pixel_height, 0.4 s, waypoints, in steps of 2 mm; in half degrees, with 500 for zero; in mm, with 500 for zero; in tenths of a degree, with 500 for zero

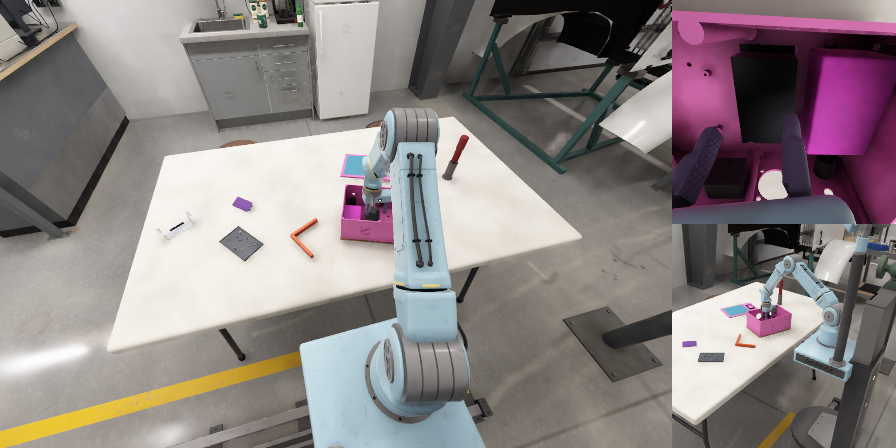R 125 707 631, -3 99 -14, -99 -5 -16, 58. Base. Camera 1564, 0 78 63, 100 0 0

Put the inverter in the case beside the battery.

R375212431509438507490 B500501500
